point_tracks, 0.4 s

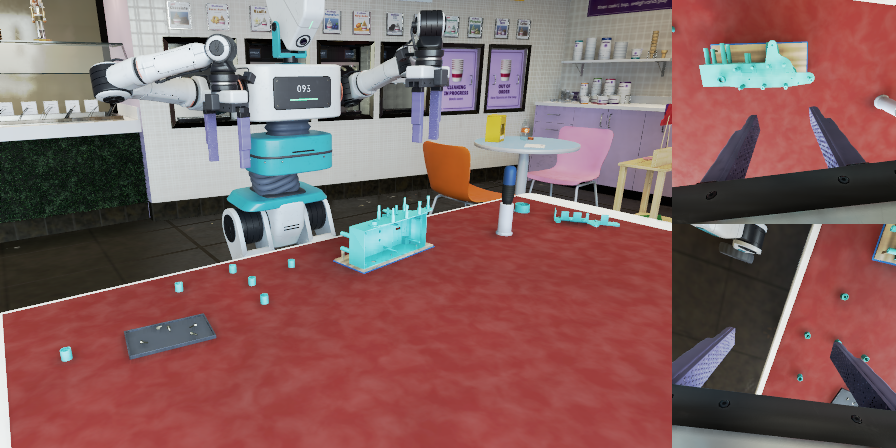R -265 -159 1196, 0 96 29, 71 21 -68, 128. L 223 -219 1205, 1 96 29, 65 -22 72, 67. Base. Camera 462, -1 -95 -30
0: (224.5, 109.0, 1.160)
1: (211.9, 155.4, 1.246)
2: (245.3, 162.4, 1.145)
10: (426.8, 85.1, 1.171)
11: (433.5, 133.6, 1.237)
12: (415.3, 136.8, 1.174)
base: (0.000, 0.000, 0.000)

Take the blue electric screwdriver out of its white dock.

0: (224.7, 109.0, 1.160)
1: (212.1, 155.4, 1.246)
2: (245.5, 162.5, 1.146)
10: (455.1, 79.3, 1.208)
11: (458.9, 126.6, 1.275)
12: (445.2, 129.5, 1.211)
